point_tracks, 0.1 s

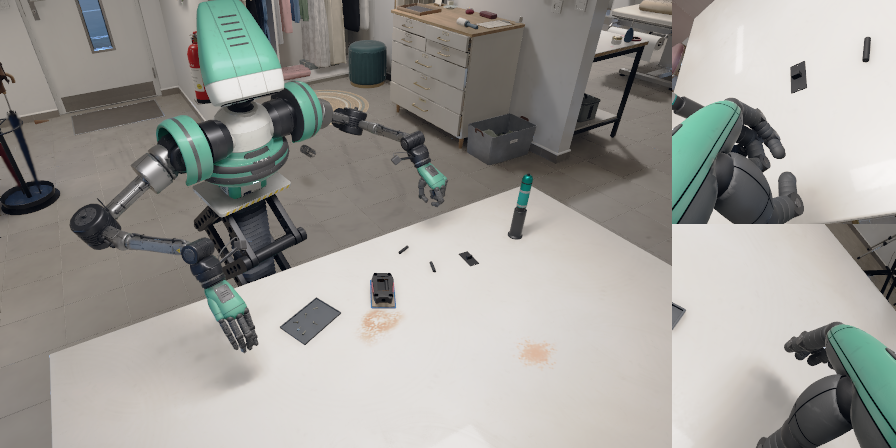R -237 259 1167, 3 82 57, 67 41 -62, 96, tips 15 -12 123, 21 106 124, 4 106 125, -13 107 122, -28 104 102. L 318 -66 1600, 3 82 58, -66 -41 62, 6, tips 18 -32 107, 18 -62 108, 6 -44 74, -10 -40 66, -22 -39 59. Base. Camera 1738, -4 -82 -58
0: (231.2, 292.3, 1.099)
1: (226.6, 315.6, 1.203)
2: (251.9, 341.4, 1.131)
3: (0.015, -0.012, 0.123)
4: (0.021, 0.106, 0.124)
5: (0.004, 0.106, 0.125)
6: (-0.013, 0.107, 0.122)
7: (-0.028, 0.104, 0.102)
10: (431.9, 172.3, 1.531)
11: (425.9, 202.0, 1.608)
12: (431.9, 204.9, 1.592)
13: (0.018, -0.032, 0.107)
14: (0.018, -0.062, 0.108)
15: (0.006, -0.044, 0.074)
16: (-0.010, -0.040, 0.066)
17: (-0.022, -0.039, 0.059)
base: (0.000, 0.000, 0.000)

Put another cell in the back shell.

0: (230.2, 293.2, 1.098)
1: (225.8, 316.3, 1.203)
2: (251.1, 342.2, 1.131)
10: (431.3, 172.2, 1.529)
11: (425.4, 201.8, 1.606)
12: (431.5, 204.8, 1.590)
14: (0.017, -0.062, 0.108)
17: (-0.021, -0.039, 0.059)
base: (0.004, 0.018, 0.004)
